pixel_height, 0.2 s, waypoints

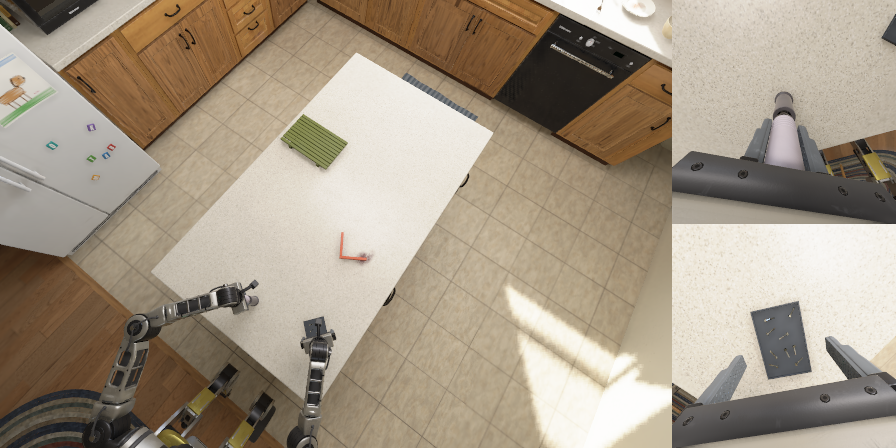R -30 1271 -99, -4 98 17, 97 0 25, 110. L -334 1206 48, 0 100 0, 38 0 -93, 34. Base. Camera 1364, 3 95 30, 100 -4 0

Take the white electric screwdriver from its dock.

R316336061500501501500 L241298204500500500490 B500500500
